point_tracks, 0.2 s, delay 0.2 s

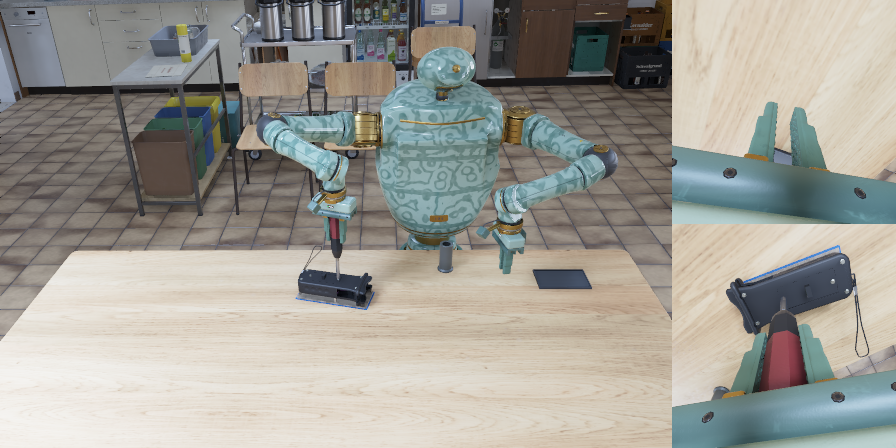R 0 35 1747, 5 86 51, -91 -16 37, 30. L 470 120 1777, 4 87 48, -15 -47 87, 15. Base. Camera 1078, -4 -87 -48
0: (332.9, 197.1, 1.686)
1: (343.5, 237.3, 1.738)
2: (326.9, 234.2, 1.756)
10: (507.9, 228.7, 1.719)
11: (501.6, 262.9, 1.792)
12: (506.4, 269.6, 1.762)
base: (0.000, 0.000, 0.000)

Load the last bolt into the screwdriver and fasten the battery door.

0: (332.7, 198.4, 1.689)
1: (338.4, 237.6, 1.745)
2: (331.7, 236.4, 1.753)
10: (508.0, 228.8, 1.718)
11: (501.6, 263.0, 1.792)
12: (506.4, 269.7, 1.761)
